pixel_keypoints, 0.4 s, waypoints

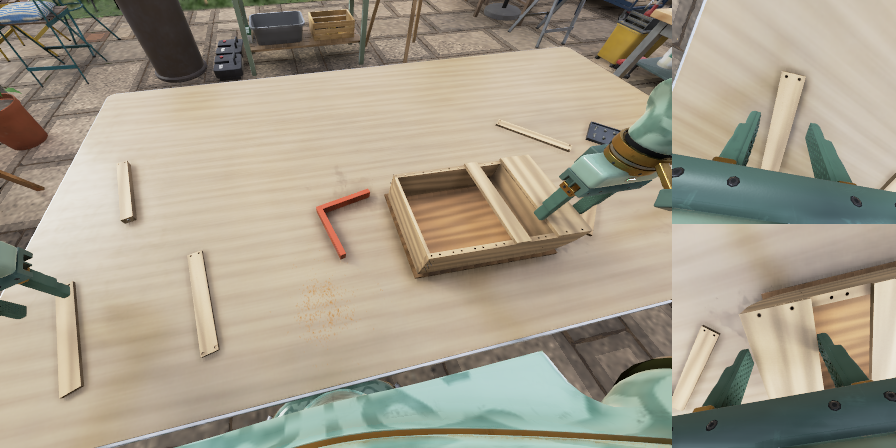R 424 -27 456, -1 54 84, -98 15 -10, 71. L -487 125 400, 0 55 84, 84 -46 30, 51. Base. Head -12 57. Camera 455, 0 -55 -84

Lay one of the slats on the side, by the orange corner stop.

R802387452756461464708472462 L122572500 B500500500
